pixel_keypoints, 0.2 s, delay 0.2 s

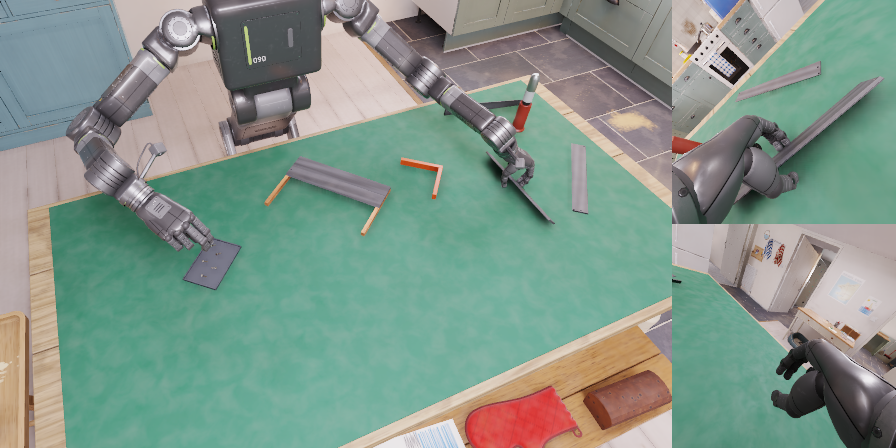R -289 35 1047, 36 62 70, 76 25 -61, 24, tips 15 28 124, 23 66 125, 6 66 125, -10 40 66, -21 39 59. L 536 -125 1487, -4 66 75, -96 18 -20, 40, tips 14 -19 124, 24 -75 126, 6 -75 126, -10 -40 66, -21 -39 60. Base. Camera 1826, 1 -65 -76

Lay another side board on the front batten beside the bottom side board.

R331469500360520498370527502t500500500m500500500l500500500 L687395503666441504680438503t501496500i500501499m500500500r500500500l500500500 B500500500
